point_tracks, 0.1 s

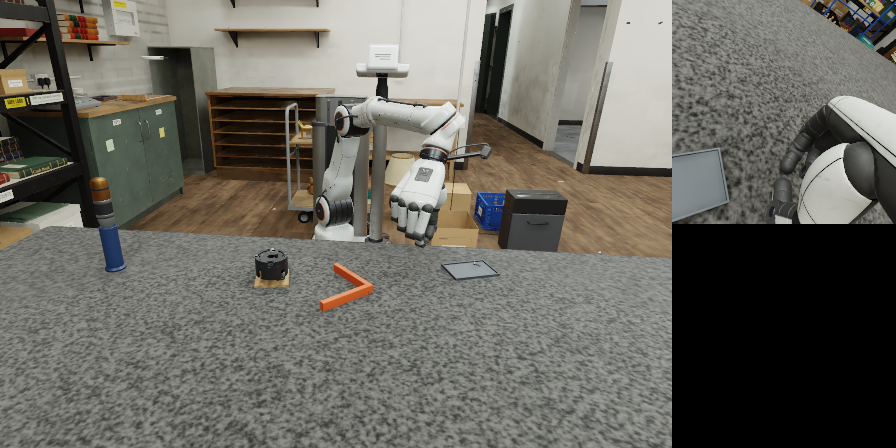R 213 45 1034, 3 90 43, -52 38 -76, 0, tips 25 52 154, 26 82 157, 9 61 105, -14 58 93, -30 56 84. Base. Camera 487, 1 -93 -36
0: (426.8, 195.4, 0.983)
1: (425.4, 240.2, 1.042)
2: (422.3, 243.6, 1.027)
3: (0.025, 0.052, 0.154)
4: (0.026, 0.082, 0.157)
5: (0.009, 0.061, 0.105)
6: (-0.014, 0.058, 0.093)
7: (-0.030, 0.056, 0.084)
base: (0.000, 0.000, 0.000)

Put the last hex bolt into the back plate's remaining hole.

0: (449.4, 201.0, 0.997)
1: (445.9, 245.7, 1.053)
2: (442.6, 248.9, 1.038)
4: (0.026, 0.082, 0.156)
6: (-0.014, 0.057, 0.093)
7: (-0.030, 0.055, 0.084)
